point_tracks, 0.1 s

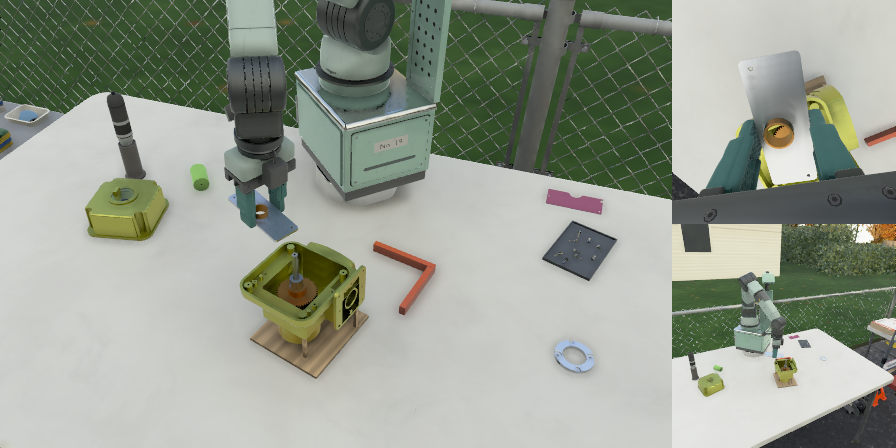R -116 -23 927, -5 72 69, 74 -44 51, 46. Camera 810, 0 -76 -65
0: (258.7, 147.1, 0.843)
1: (244.5, 217.7, 0.910)
2: (278.1, 200.0, 0.943)

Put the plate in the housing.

0: (278.2, 159.4, 0.820)
1: (267.7, 232.7, 0.884)
2: (293.6, 214.9, 0.916)
